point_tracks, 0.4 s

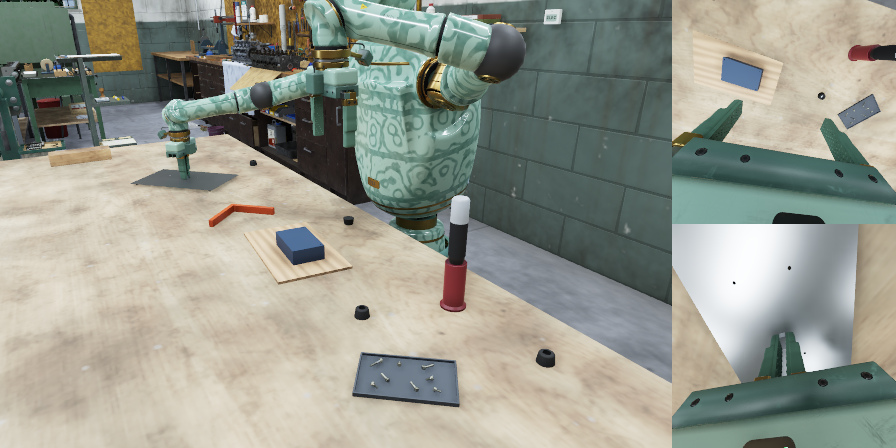R -514 -167 1705, 2 93 37, 30 -36 88, 7. L -6 -168 936, 2 93 37, 48 32 -82, 110. Base. Camera 1251, -2 -93 -37
0: (179.4, 139.2, 1.661)
1: (182.0, 175.2, 1.693)
2: (186.5, 173.0, 1.717)
10: (330.4, 66.5, 0.891)
11: (349.7, 139.7, 0.883)
12: (316.3, 127.9, 0.989)
base: (0.000, 0.000, 0.000)

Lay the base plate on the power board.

0: (178.1, 132.1, 1.652)
1: (181.3, 168.1, 1.687)
2: (184.7, 166.5, 1.705)
10: (330.4, 66.5, 0.891)
11: (349.7, 139.8, 0.883)
12: (316.3, 127.9, 0.989)
